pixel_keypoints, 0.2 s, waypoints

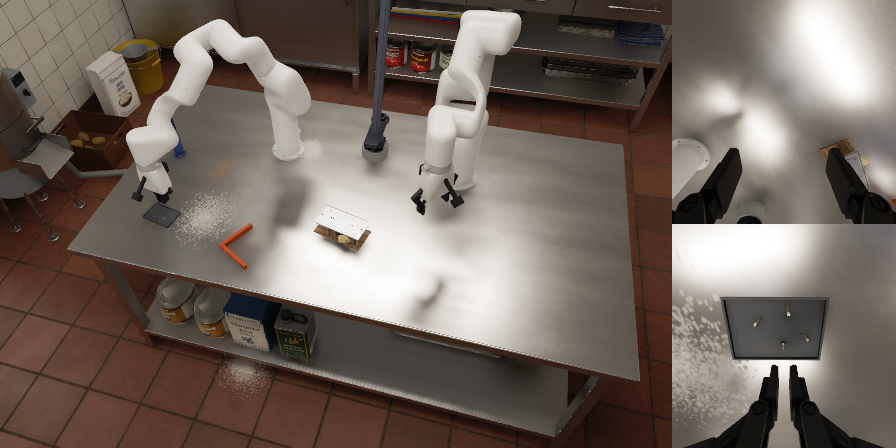R -607 -98 1886, 4 65 76, -89 -32 32, 11. L 288 -64 1605, 4 65 75, -83 44 -33, 84. Camera 2156, -4 -65 -76

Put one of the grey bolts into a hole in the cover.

R312433495325472495318468495 L599423500
